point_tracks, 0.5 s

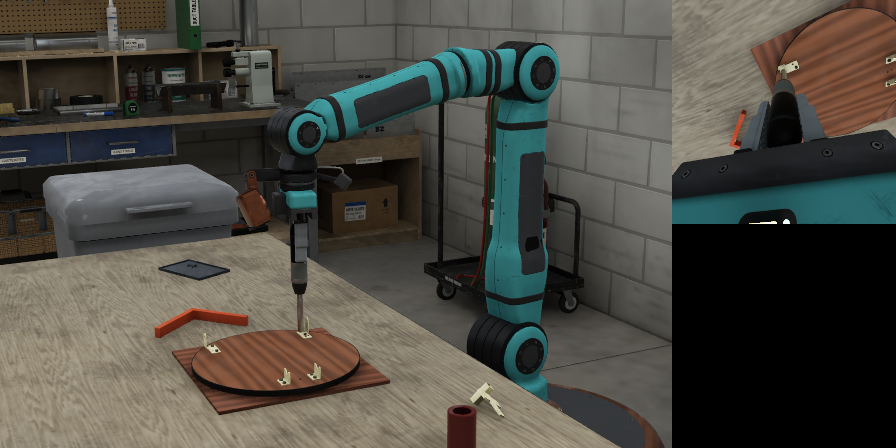R -69 53 1828, 1 97 23, 24 22 -95, 31. Camera 644, -2 -97 -23
0: (296.4, 187.5, 1.801)
1: (294.9, 248.3, 1.852)
2: (300.6, 255.0, 1.804)

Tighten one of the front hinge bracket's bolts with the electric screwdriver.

0: (296.6, 189.7, 1.802)
1: (296.6, 252.3, 1.839)
2: (298.9, 255.0, 1.820)
